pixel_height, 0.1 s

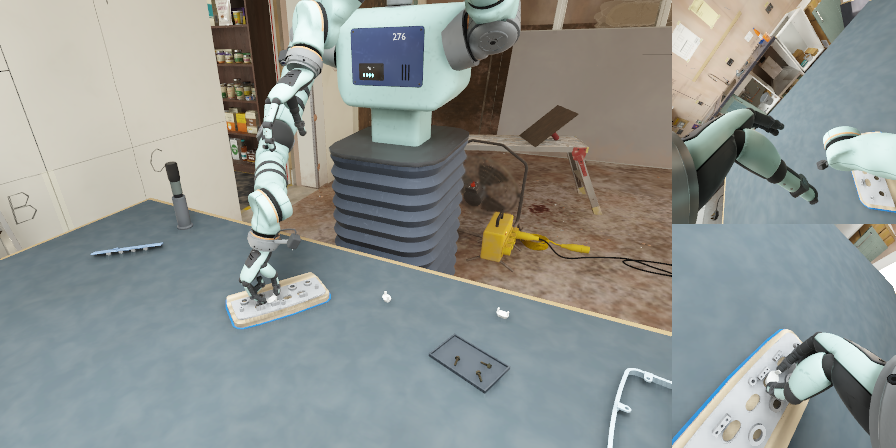R -166 515 711, 31 94 15, -85 34 -41, 9, tips 13 23 104, 13 52 105, 6 37 55. L -97 179 721, 0 100 -1, 52 0 85, 81, tips 13 10 103, 18 -89 104, 3 -89 105. Base. Camera 549, -2 44 90, 100 4 0

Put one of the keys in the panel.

R268295034497500507491t501507499i501495499m500500500 L285136370500500500500
